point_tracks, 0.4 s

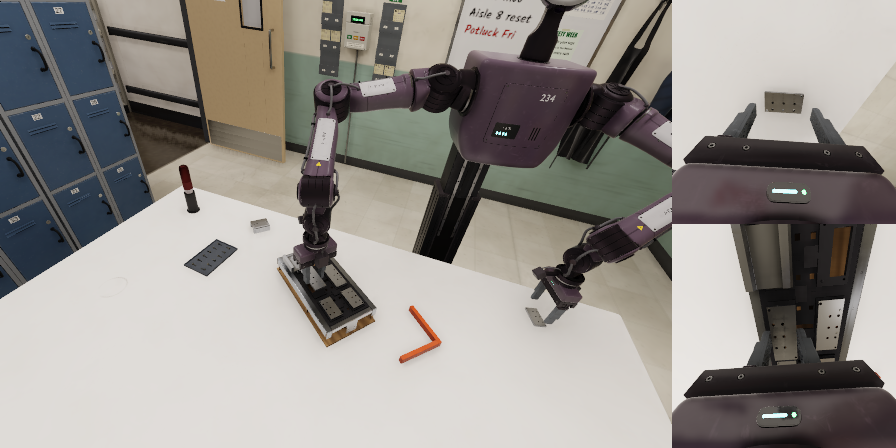R -64 149 875, -9 79 61, 84 -28 47, 36. L 621 252 917, -9 79 61, 7 -61 79, 78. Base. Camera 753, 9 -79 -61
0: (314.7, 243.9, 0.801)
1: (304.2, 278.5, 0.862)
2: (321.1, 271.6, 0.888)
10: (563.2, 279.7, 0.843)
11: (534.1, 293.7, 0.956)
12: (549.4, 320.6, 0.878)
base: (0.000, 0.000, 0.000)

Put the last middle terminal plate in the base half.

0: (314.5, 247.1, 0.808)
1: (309.2, 278.8, 0.877)
2: (315.5, 276.2, 0.887)
10: (563.3, 279.8, 0.843)
11: (534.1, 293.7, 0.956)
12: (549.4, 320.7, 0.878)
